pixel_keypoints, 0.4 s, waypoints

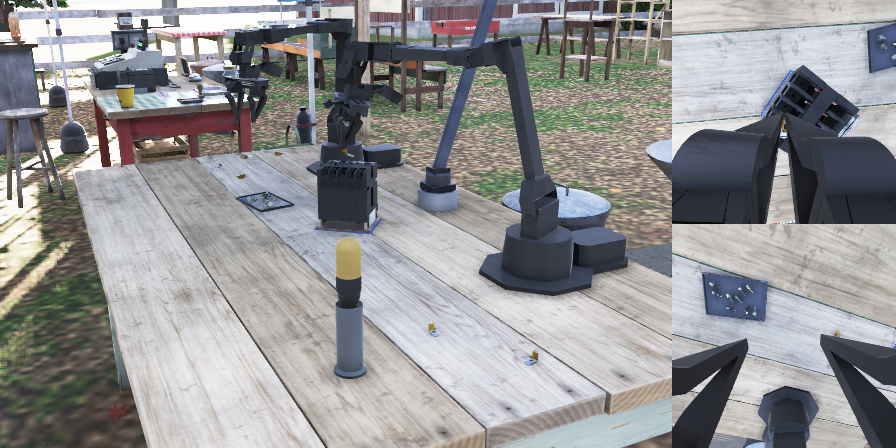R -240 -289 1893, -1 95 30, -69 -22 69, 66. L 19 -178 1567, -13 94 32, -26 -34 90, 2. Camera 525, -2 -95 -31

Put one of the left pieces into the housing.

R409271500 L525300522519379514524380521
